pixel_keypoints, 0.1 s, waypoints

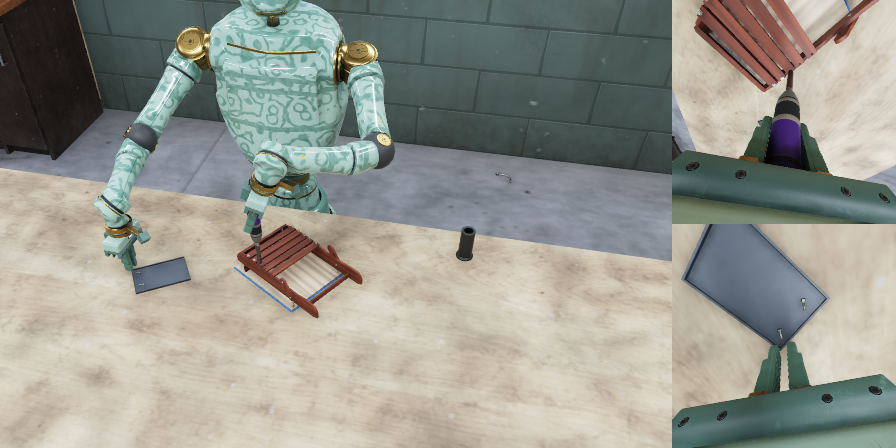R -561 109 1696, 0 76 65, -28 62 -73, 10. L -214 -3 1556, -34 69 64, -14 64 -76, 32. Base. Camera 1214, 0 -76 -65

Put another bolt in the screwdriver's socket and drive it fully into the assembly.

R285509500 L427445501414501508416493493 B500500500
